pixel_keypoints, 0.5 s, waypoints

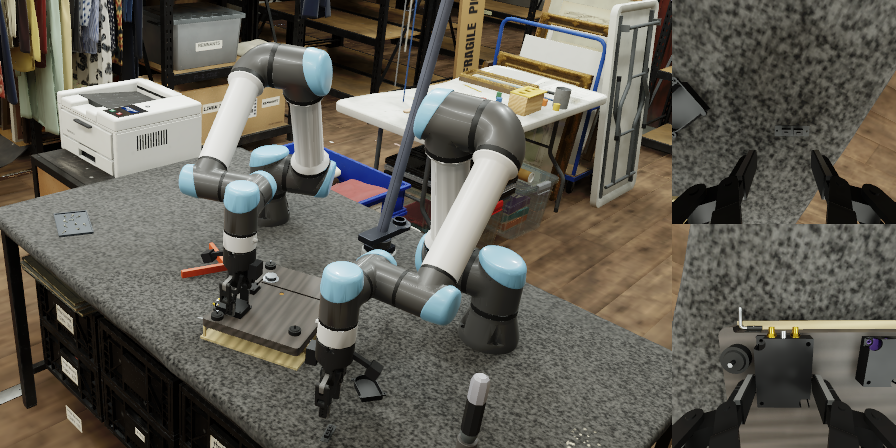R -232 183 1720, -9 89 44, 38 -38 84, 61. L -12 348 1445, -9 89 44, -32 40 -86, 58. Camera 1032, 9 -89 -44

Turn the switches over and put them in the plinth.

L498711503487799507498769498
